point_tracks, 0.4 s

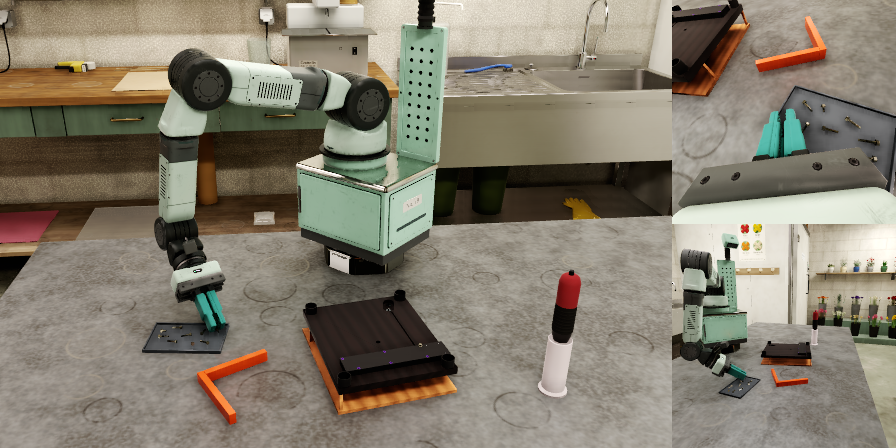R -236 193 1273, 45 80 -41, -84 22 -50, 9. Camera 712, 0 -92 -40
0: (192.8, 270.9, 1.321)
1: (221.5, 319.4, 1.280)
2: (207.8, 323.7, 1.266)

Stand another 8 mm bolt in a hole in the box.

0: (192.5, 268.6, 1.319)
1: (219.2, 317.8, 1.276)
2: (209.7, 320.8, 1.266)
